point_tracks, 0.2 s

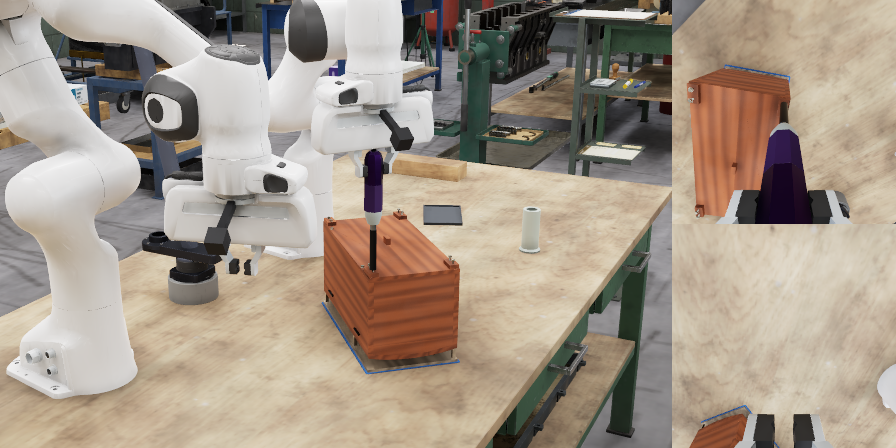R -125 55 1288, 1 95 32, -98 -6 19, 11. L 60 -89 1536, 1 95 31, -91 14 -39, 28. Camera 757, -1 -95 -32
0: (237.0, 177.0, 1.250)
1: (252.0, 264.8, 1.285)
2: (229.5, 263.3, 1.291)
10: (372.8, 91.5, 1.498)
11: (358.9, 168.5, 1.526)
12: (386.1, 164.9, 1.545)

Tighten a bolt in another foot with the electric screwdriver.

10: (373.0, 94.0, 1.499)
11: (362.1, 170.4, 1.529)
12: (383.3, 167.7, 1.544)
